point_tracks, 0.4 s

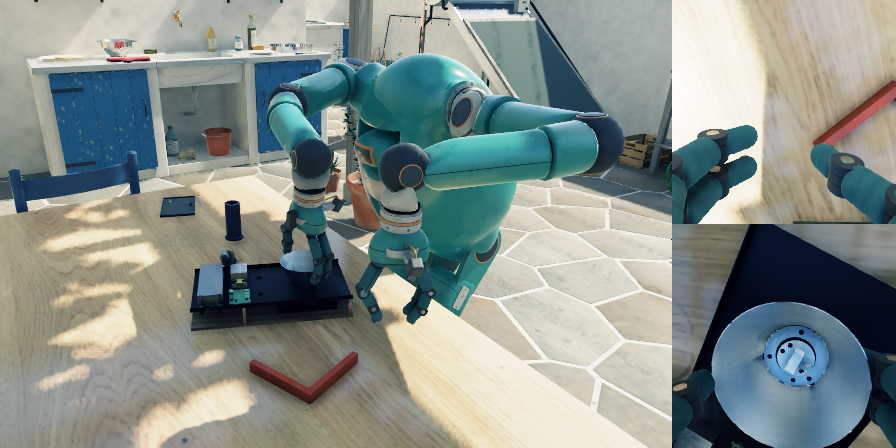R -66 77 1092, -10 83 55, 64 47 -60, 88, tips 0 -55 145, 12 51 147, -12 50 147. L 91 137 843, -2 92 40, -99 4 -15, 36, tips 0 27 146, 12 -26 147, -12 -26 146. Base. Camera 590, 1 -92 -39
0: (306.6, 211.2, 1.026)
1: (287.0, 247.5, 1.125)
2: (319.2, 275.1, 1.060)
3: (0.000, -0.055, 0.145)
4: (0.012, 0.051, 0.147)
5: (-0.012, 0.050, 0.147)
10: (398.0, 241.6, 0.795)
11: (375.5, 311.8, 0.839)
12: (409.9, 309.4, 0.847)
13: (0.000, 0.027, 0.146)
14: (0.012, -0.026, 0.147)
15: (-0.012, -0.026, 0.146)
base: (0.000, 0.000, 0.000)

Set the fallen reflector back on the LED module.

0: (306.7, 211.5, 1.027)
1: (289.5, 250.0, 1.120)
2: (316.4, 273.0, 1.065)
3: (0.000, -0.048, 0.147)
4: (0.012, 0.045, 0.147)
5: (-0.012, 0.047, 0.147)
10: (397.9, 241.8, 0.795)
11: (375.6, 311.9, 0.839)
12: (409.8, 309.5, 0.847)
